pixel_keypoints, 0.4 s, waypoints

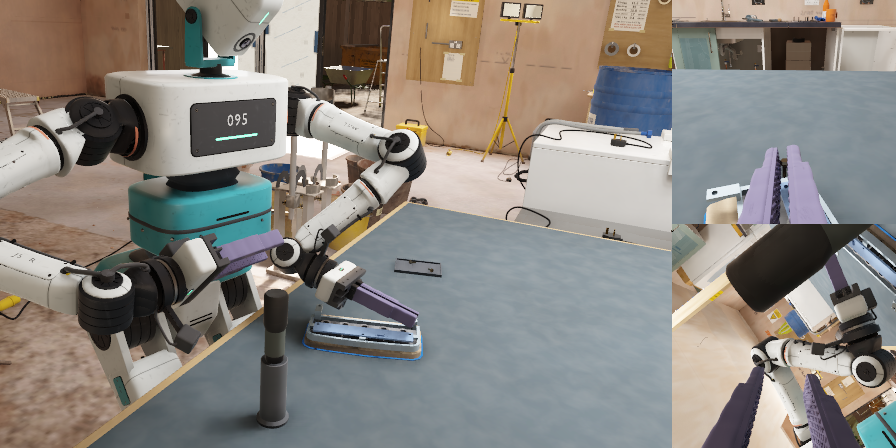R -107 35 891, 65 -23 73, -57 48 66, 39. L 134 170 1072, 87 42 -24, -33 15 -93, 8. Base. Camera 566, 6 -94 -33

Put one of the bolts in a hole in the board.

L513601502570647506573643499
